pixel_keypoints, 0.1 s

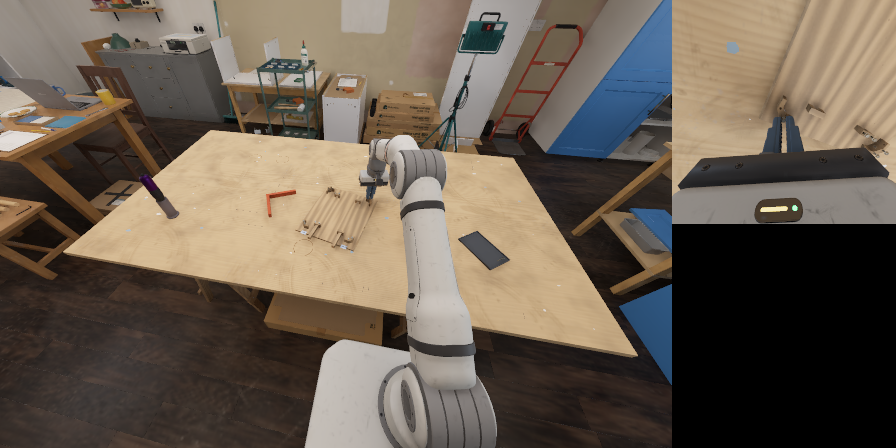R 145 -122 965, -5 64 77, -99 5 -11, 6. Base. Head 10 48. Camera 675, 0 -67 -74

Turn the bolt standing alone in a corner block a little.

R538423500537456500528457499 B500500500
